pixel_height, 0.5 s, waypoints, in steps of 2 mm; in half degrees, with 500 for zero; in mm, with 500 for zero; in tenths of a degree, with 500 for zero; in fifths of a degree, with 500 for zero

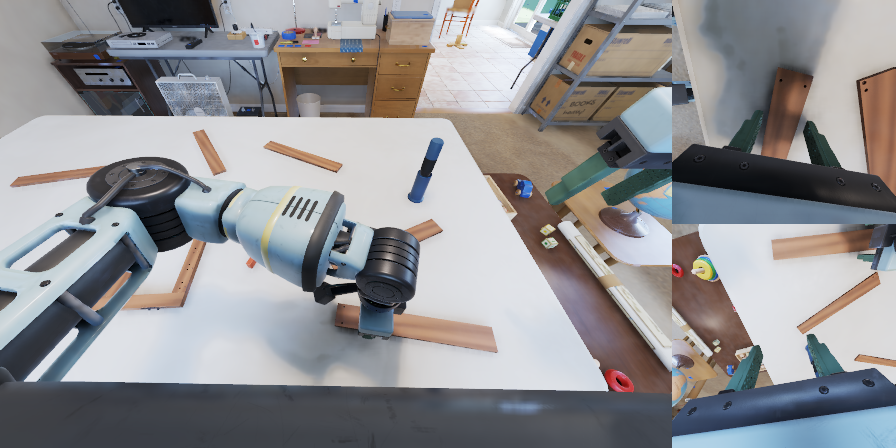R 314 196 202, 0 98 21, -100 0 1, 62. L 65 456 131, 0 100 0, 15 0 99, 58. Base. Head 1 52. Camera 1245, 0 79 62, 100 0 0

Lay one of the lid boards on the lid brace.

R587193525 L368316389500500500500 B500500500
